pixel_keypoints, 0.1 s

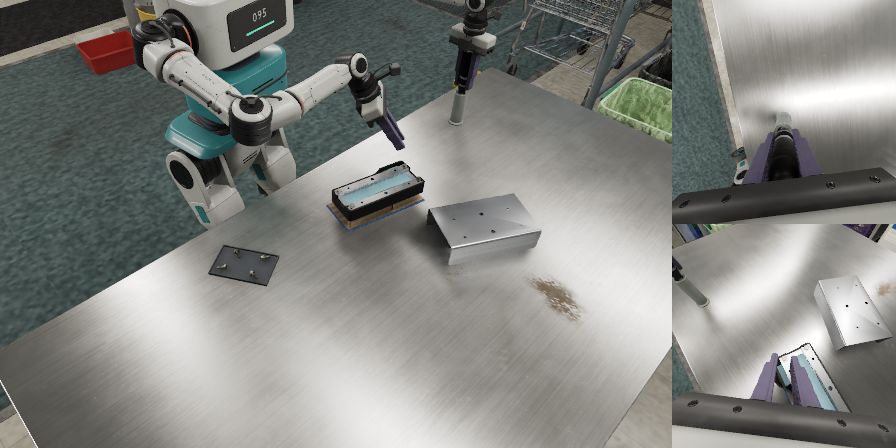R 167 -220 1409, 51 59 63, -5 75 -66, 22. L 396 -438 1648, -1 71 70, 69 51 -51, 31. Base. Camera 1745, 1 -71 -70

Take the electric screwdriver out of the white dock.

R541327500 L635218486632277489623271484 B500500500
